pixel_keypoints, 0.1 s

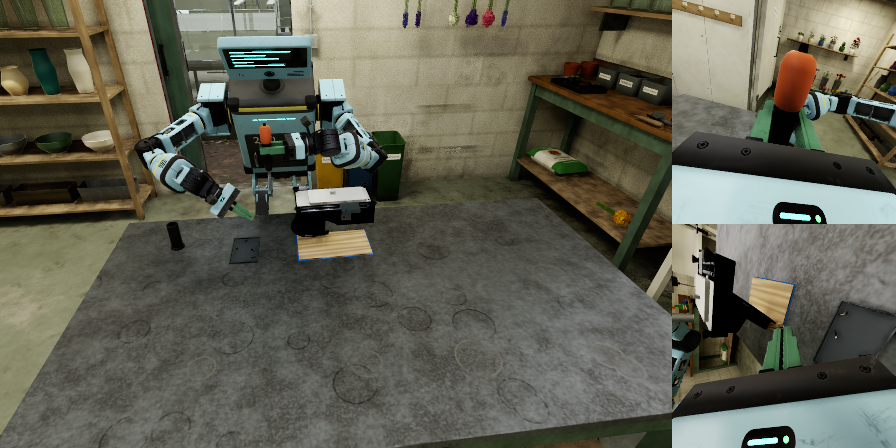R -289 -24 1321, 80 53 28, -52 84 -12, 2. L -223 -232 1206, -97 12 -20, -23 -52 82, 29. Base. Camera 1593, 0 -84 -54

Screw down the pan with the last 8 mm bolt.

R382457503416480498414484497 L454383498415385490416389510 B500500500
